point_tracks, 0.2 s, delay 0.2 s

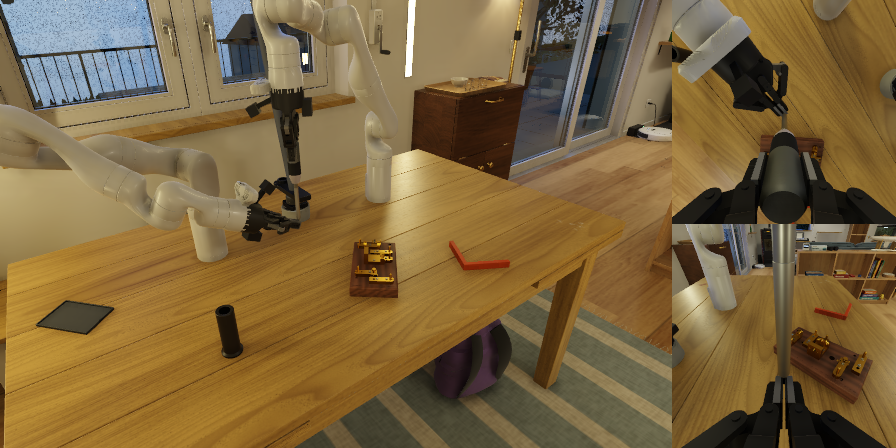R -115 -2 1073, 75 12 65, 57 37 -73, 2. L -103 -175 995, 4 88 47, 2 -47 88, 31. Camera 687, -3 -88 -48
0: (248.7, 216.5, 0.995)
1: (288.1, 220.8, 1.081)
2: (292.3, 224.0, 1.065)
10: (286.8, 97.8, 0.939)
11: (292.9, 146.1, 1.018)
12: (290.5, 152.8, 0.973)

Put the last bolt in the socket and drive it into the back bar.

0: (248.7, 216.3, 0.995)
1: (288.1, 220.6, 1.081)
2: (292.2, 223.6, 1.065)
10: (286.6, 98.3, 0.939)
11: (292.2, 148.6, 1.004)
12: (290.7, 151.2, 0.986)
